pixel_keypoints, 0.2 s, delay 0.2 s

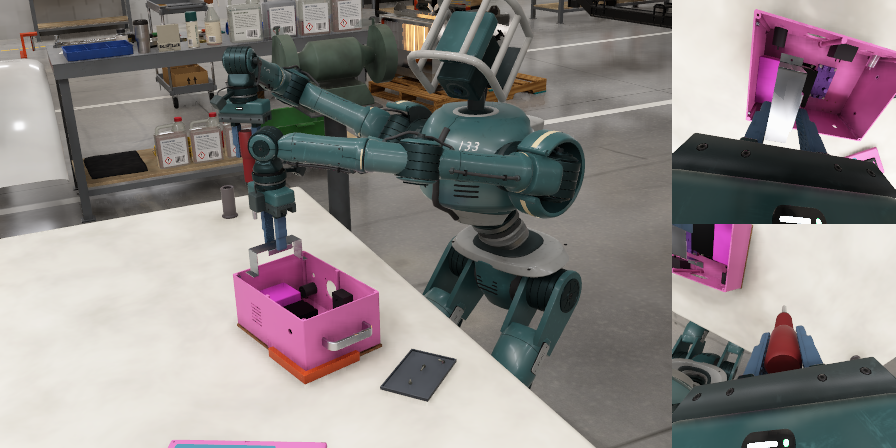R -201 -165 1780, 5 93 35, -94 -8 34, 34. L -126 34 1609, 5 92 38, 59 28 -76, 36. Base. Camera 833, -5 -93 -38

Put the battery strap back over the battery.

R407314500417391503409391496 L431443504438526512433522495 B500500500
